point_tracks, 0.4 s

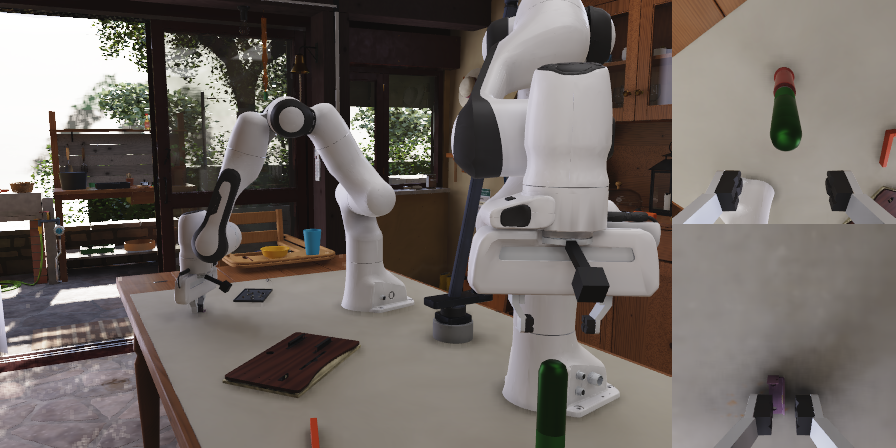R -409 245 1700, 2 99 14, -24 14 -96, 15. L 252 111 654, 0 99 14, -100 -1 8, 58. Camera 487, -1 -99 -14
0: (194.5, 266.3, 1.683)
1: (199.6, 304.4, 1.717)
2: (194.0, 307.7, 1.684)
10: (562.2, 215.7, 0.637)
11: (522.0, 319.8, 0.657)
12: (592.3, 321.2, 0.650)

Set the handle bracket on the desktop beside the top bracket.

0: (194.6, 266.3, 1.683)
1: (199.1, 304.6, 1.714)
2: (194.5, 307.4, 1.686)
